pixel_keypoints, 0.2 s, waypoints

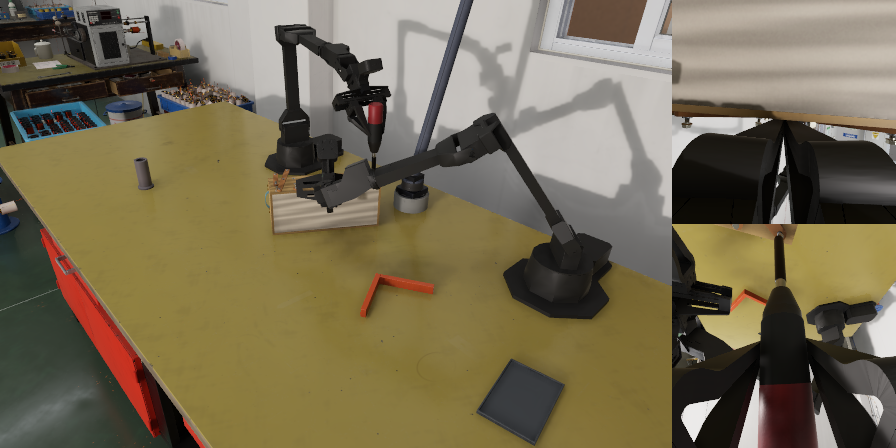R 97 -229 1178, 36 90 -23, 88 -25 41, 35. L -27 -105 1232, -8 -21 98, -100 5 -7, 0. Camera 664, 1 -86 -50

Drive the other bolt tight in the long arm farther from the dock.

R520298500531361502546356498 L492446499485438499493437499
